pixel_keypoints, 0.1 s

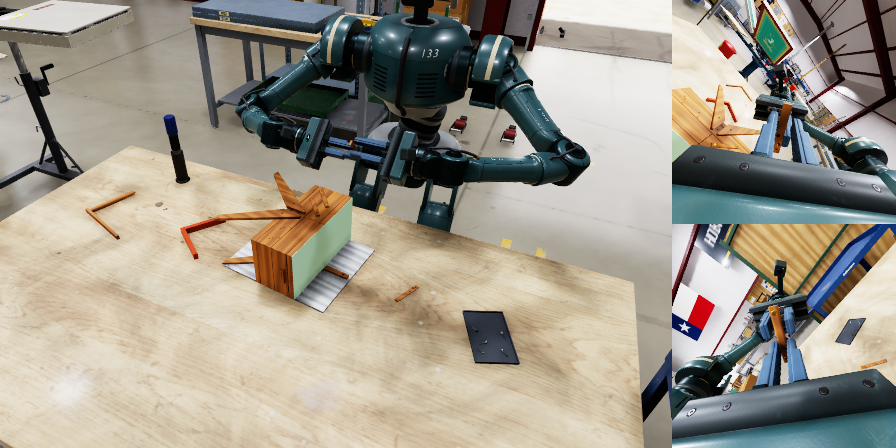R 38 -164 1069, 91 27 -33, -33 93 -16, 10. L 49 -168 1038, -91 -26 33, 33 -93 16, 21. Base. Camera 860, 1 -79 -61

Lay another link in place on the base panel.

R470375500517386499515397501 L572404500524372500518400500
